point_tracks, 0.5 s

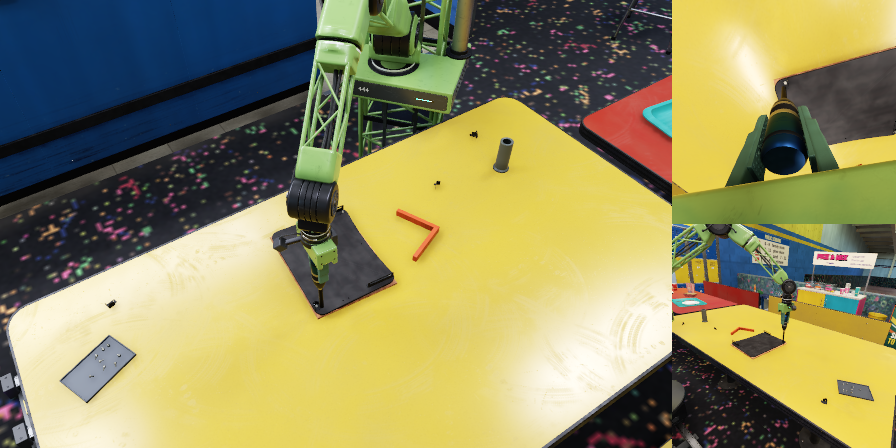R -39 116 1342, 3 68 73, -46 -64 61, 36. Base. Camera 1971, -3 -68 -73
0: (315.4, 238.8, 1.254)
1: (323.5, 281.4, 1.325)
2: (313.0, 264.7, 1.359)
base: (0.000, 0.000, 0.000)

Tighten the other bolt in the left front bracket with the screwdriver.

0: (315.4, 238.7, 1.253)
1: (322.5, 279.8, 1.327)
2: (313.9, 266.0, 1.356)
